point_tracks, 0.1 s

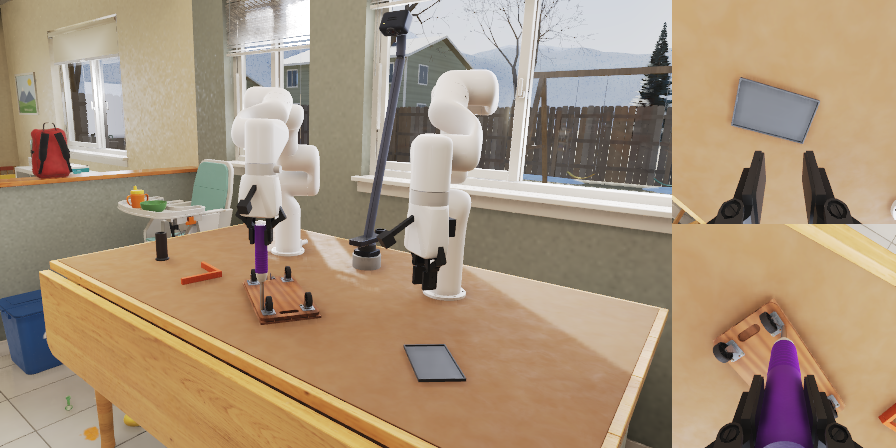R -188 26 1184, -3 98 19, -97 -7 24, 31. L 183 105 976, -2 98 21, -35 -21 92, 30. Camera 500, 2 -98 -21
0: (259.7, 185.4, 1.162)
1: (269.4, 234.1, 1.178)
2: (250.4, 232.6, 1.190)
10: (427.5, 217.1, 0.950)
11: (417.6, 270.6, 0.998)
12: (430.2, 278.0, 0.953)

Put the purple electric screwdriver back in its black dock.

0: (257.8, 186.7, 1.164)
1: (262.3, 234.7, 1.184)
2: (254.9, 234.2, 1.189)
